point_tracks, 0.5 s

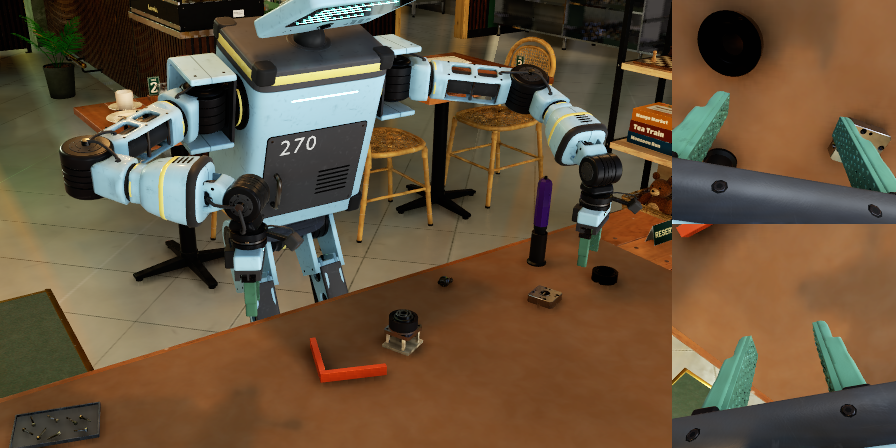R -155 145 1401, 1 91 41, 2 41 -91, 48. L 592 69 1769, 0 91 40, -54 34 -77, 88. Camera 870, -1 -91 -40
0: (248.4, 242.5, 1.352)
1: (253.4, 291.9, 1.432)
2: (250.4, 310.1, 1.370)
10: (594.1, 205.2, 1.720)
11: (580.7, 261.1, 1.727)
12: (593.5, 244.1, 1.810)

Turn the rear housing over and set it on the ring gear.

10: (613.0, 209.3, 1.758)
11: (601.3, 264.4, 1.765)
12: (610.3, 246.6, 1.850)
